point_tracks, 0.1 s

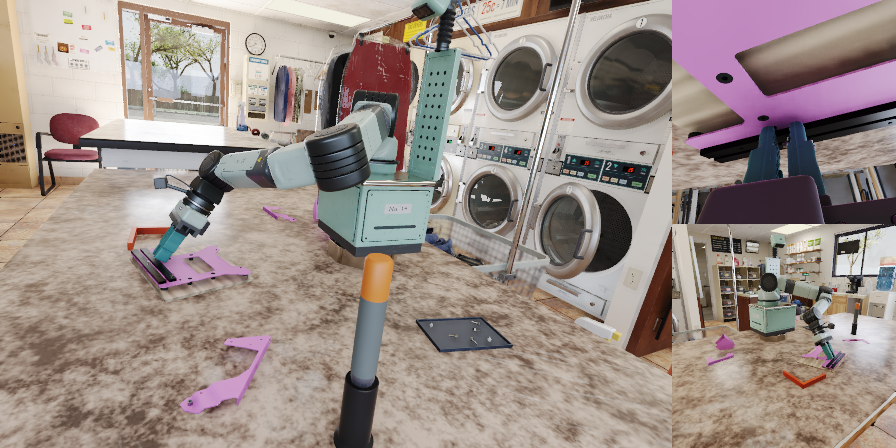R -386 66 816, -56 82 -7, 53 29 -80, 11. Camera 371, 10 -95 -28
0: (193.0, 208.3, 0.825)
1: (160.1, 250.2, 0.828)
2: (162.2, 255.2, 0.803)

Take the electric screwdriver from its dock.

0: (194.3, 206.1, 0.825)
1: (161.4, 248.0, 0.829)
2: (163.6, 253.0, 0.803)
